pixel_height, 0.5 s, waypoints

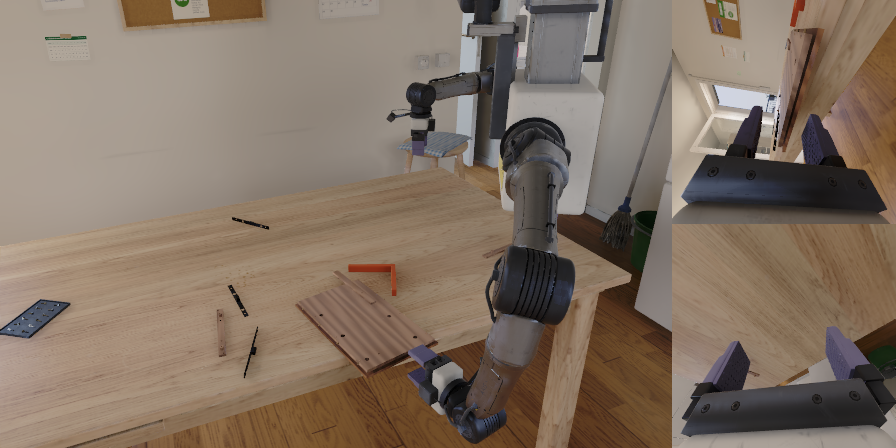R 257 534 1689, 0 100 0, 24 0 97, 94. L 140 742 860, -52 -1 85, -1 100 0, 50. Base. Camera 763, -2 43 90, 100 4 0

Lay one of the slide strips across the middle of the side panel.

R419146229500500500500 L414365009500500500500 B500500500
